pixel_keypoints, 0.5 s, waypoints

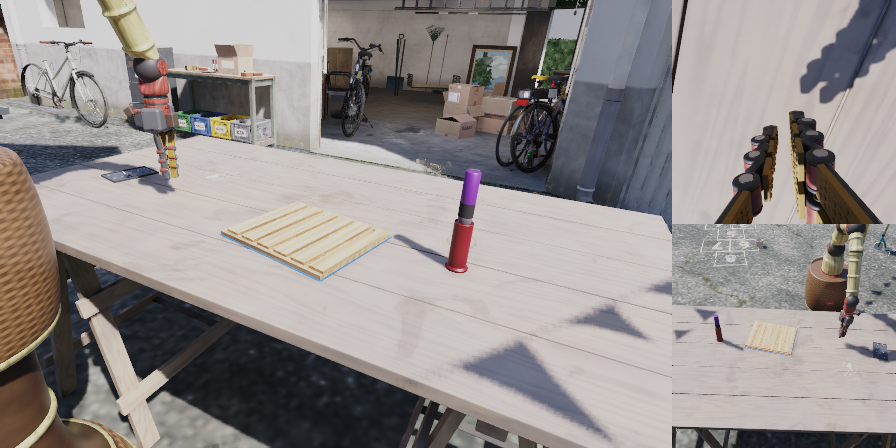R -475 -148 1163, -1 92 40, 11 -40 91, 11. Base. Camera 437, 4 -91 -41

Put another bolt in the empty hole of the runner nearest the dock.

R294343597298404595306401590 B500500500
